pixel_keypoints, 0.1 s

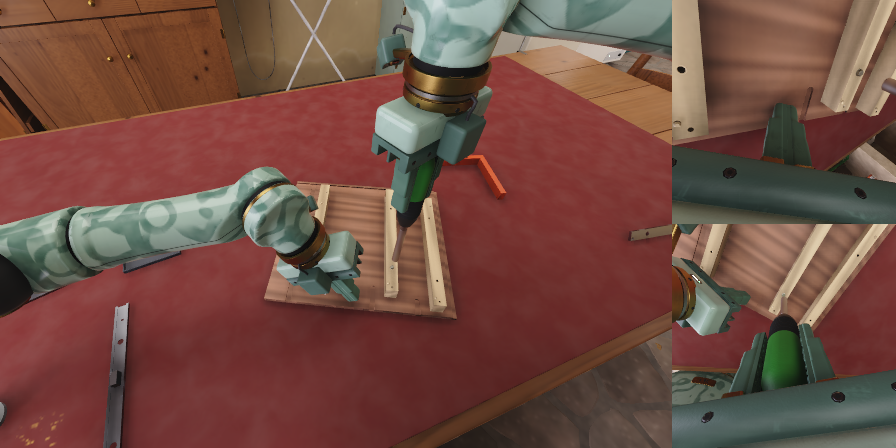R 93 -37 354, 1 65 76, 79 -47 39, 30. L 24 110 466, 49 62 61, 86 -21 -48, 0. Base. Head -8 50. Camera 1210, 0 -64 -77

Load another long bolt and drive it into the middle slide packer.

R606272432565444454589423445 L474530477520594480510596481 B500500500 E501500
